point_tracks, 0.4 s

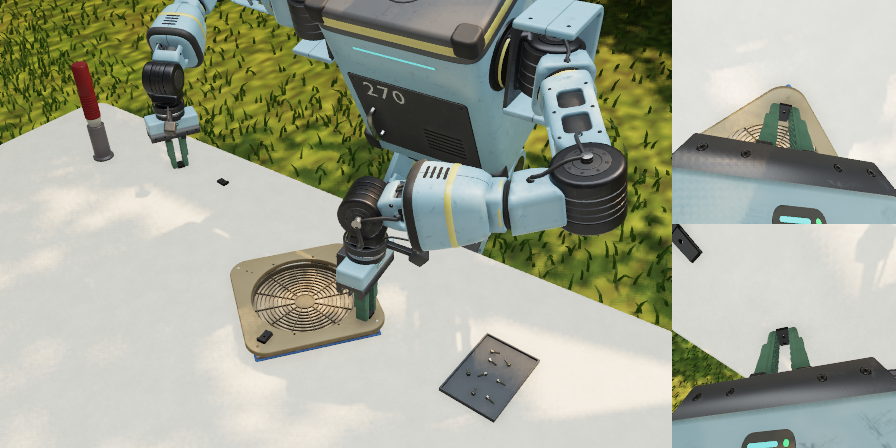R -364 -146 1567, 2 79 61, -90 28 -33, 15. L 50 140 1120, 3 80 60, -49 54 -69, 15. Base. Camera 837, -2 -80 -61
0: (169.6, 114.2, 1.495)
1: (185.9, 158.3, 1.573)
2: (171.2, 162.1, 1.562)
10: (364.8, 251.7, 1.047)
11: (360.1, 314.1, 1.108)
12: (369.9, 301.0, 1.132)
base: (0.000, 0.000, 0.000)

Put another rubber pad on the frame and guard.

0: (169.6, 114.2, 1.495)
1: (182.7, 159.2, 1.571)
2: (174.3, 161.3, 1.565)
10: (364.8, 254.9, 1.052)
11: (362.1, 314.0, 1.117)
12: (367.7, 306.5, 1.131)
